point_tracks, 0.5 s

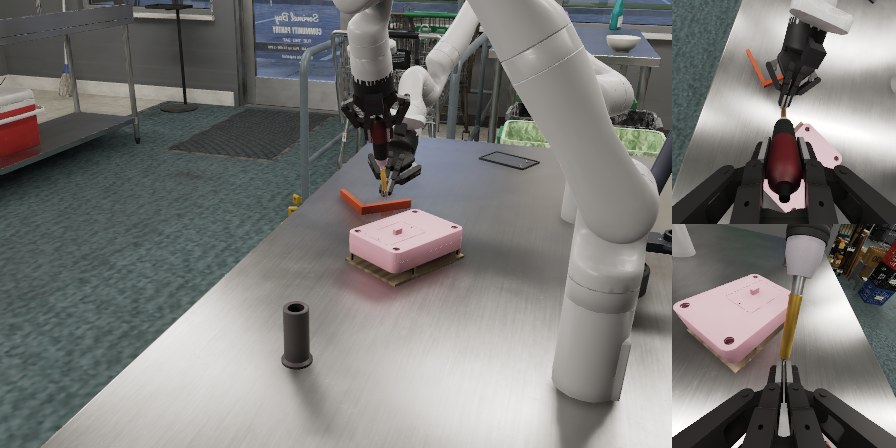R 113 -84 1439, -30 81 -50, -95 -24 17, 2. L 84 -185 1292, 13 65 75, 99 -6 -12, 29. Camera 579, 0 -92 -39
0: (399.6, 144.2, 1.499)
1: (390.8, 186.2, 1.437)
2: (381.4, 183.9, 1.441)
10: (372.2, 79.9, 1.203)
11: (390.1, 128.4, 1.289)
12: (365.3, 130.4, 1.295)

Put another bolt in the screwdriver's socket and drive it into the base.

0: (399.2, 143.6, 1.497)
1: (391.1, 185.4, 1.434)
2: (382.3, 184.0, 1.439)
10: (374.2, 78.4, 1.204)
11: (382.2, 126.2, 1.296)
12: (375.1, 131.3, 1.288)
